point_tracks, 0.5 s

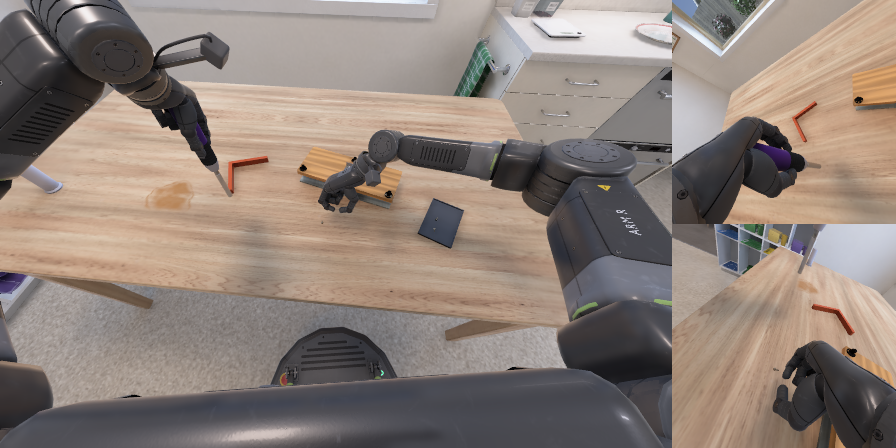R 3 -33 631, -3 75 67, -97 -18 15, 2, tips 18 34 107, 19 59 108, 7 43 74, -10 40 66, -21 39 60. L -260 -152 437, -5 62 78, 29 76 -58, 23, tips 15 -27 124, 23 -65 125, 6 -66 125, -10 -43 56, -22 -42 51. Base. Head -3 53. Camera 563, 1 -54 -84
0: (337.9, 172.6, 0.551)
1: (340.0, 211.7, 0.629)
2: (332.3, 210.4, 0.632)
3: (0.018, 0.034, 0.107)
4: (0.019, 0.059, 0.108)
5: (0.007, 0.043, 0.074)
6: (-0.010, 0.040, 0.066)
7: (-0.021, 0.039, 0.060)
10: (166.8, 73.3, 0.342)
11: (199.4, 150.5, 0.424)
12: (200.7, 137.9, 0.449)
13: (0.015, -0.027, 0.124)
14: (0.023, -0.065, 0.125)
15: (0.006, -0.066, 0.125)
16: (-0.010, -0.043, 0.056)
17: (-0.022, -0.042, 0.051)
base: (0.000, 0.000, 0.000)
head: (-0.059, 0.922)

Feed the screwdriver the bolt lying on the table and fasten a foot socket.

0: (319.2, 175.6, 0.569)
1: (323.7, 213.9, 0.645)
2: (315.9, 213.7, 0.645)
3: (0.018, 0.034, 0.106)
4: (0.018, 0.059, 0.108)
5: (0.007, 0.043, 0.073)
10: (165.9, 72.8, 0.342)
11: (199.0, 148.0, 0.428)
12: (199.8, 139.7, 0.444)
13: (0.017, -0.047, 0.117)
14: (0.022, -0.055, 0.122)
15: (0.007, -0.056, 0.121)
16: (-0.010, -0.042, 0.056)
